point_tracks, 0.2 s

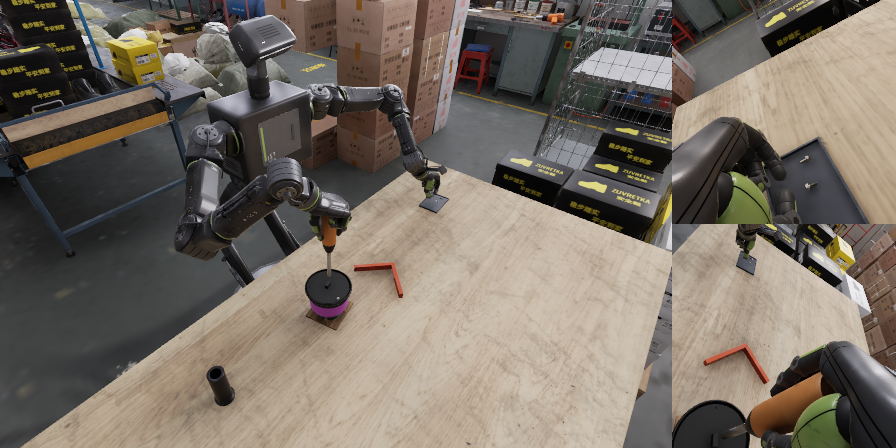R -16 19 882, 1 77 64, 84 -36 41, 28, tips 15 24 124, 24 67 125, 6 67 125, -10 43 56, -21 41 51. L 390 -110 1484, 17 83 52, -61 51 -61, 2, tips 18 -34 106, 18 -59 108, 7 -44 74, -10 -40 66, -21 -39 59. Base. Camera 884, -1 -77 -64
0: (327.2, 189.6, 0.805)
1: (319.6, 234.6, 0.872)
2: (336.6, 227.3, 0.892)
3: (0.015, 0.024, 0.124)
4: (0.024, 0.067, 0.125)
5: (0.006, 0.067, 0.125)
6: (-0.010, 0.043, 0.056)
7: (-0.021, 0.041, 0.051)
10: (430.8, 168.3, 1.421)
11: (430.6, 196.8, 1.477)
12: (433.1, 194.3, 1.490)
13: (0.018, -0.034, 0.106)
14: (0.018, -0.059, 0.108)
15: (0.007, -0.044, 0.074)
16: (-0.010, -0.040, 0.066)
17: (-0.021, -0.039, 0.059)
base: (0.000, 0.000, 0.000)

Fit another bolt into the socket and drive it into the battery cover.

0: (327.1, 189.2, 0.804)
1: (322.3, 233.1, 0.874)
2: (334.0, 228.1, 0.888)
3: (0.016, 0.045, 0.118)
4: (0.022, 0.056, 0.122)
5: (0.005, 0.057, 0.121)
7: (-0.021, 0.041, 0.052)
10: (431.2, 168.6, 1.420)
11: (431.1, 197.1, 1.476)
12: (433.6, 194.5, 1.489)
